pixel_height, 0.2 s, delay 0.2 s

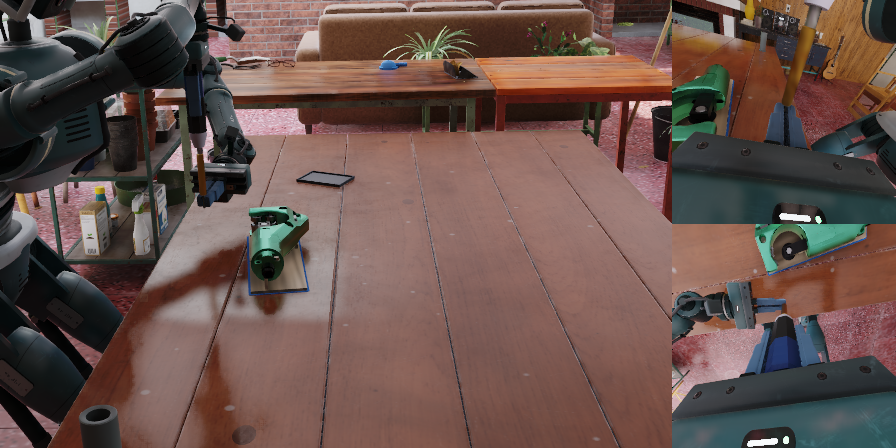R -260 327 1549, 1 100 -1, 2 -1 -100, 31. L -259 505 1555, -20 13 -97, -98 0 20, 4. Base. Camera 591, -1 34 94, 100 2 0

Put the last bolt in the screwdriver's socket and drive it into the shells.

R196106265501500501469 L204198086500500500515 B500500500
